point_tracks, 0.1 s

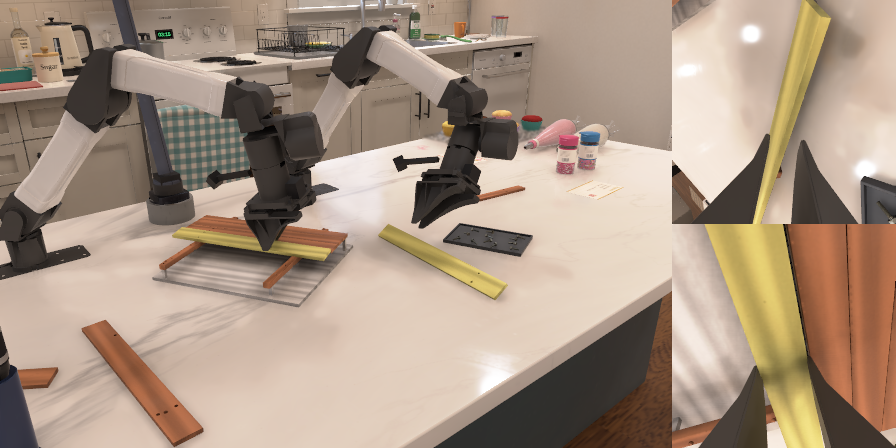R -119 28 1012, 22 88 43, 37 -48 80, 31. L 158 -7 1085, -35 91 -22, 68 41 61, 20. Camera 1209, -3 -93 -37
0: (248.6, 177.3, 0.961)
1: (261.1, 246.4, 0.992)
2: (274.4, 231.9, 1.033)
10: (437.9, 163.3, 1.111)
11: (424.4, 223.8, 1.097)
12: (412.0, 215.1, 1.073)

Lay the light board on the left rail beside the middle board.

0: (249.6, 177.3, 0.961)
1: (262.5, 246.0, 0.993)
2: (274.9, 232.4, 1.031)
10: (437.9, 163.2, 1.111)
11: (424.4, 223.7, 1.097)
12: (412.0, 215.0, 1.072)
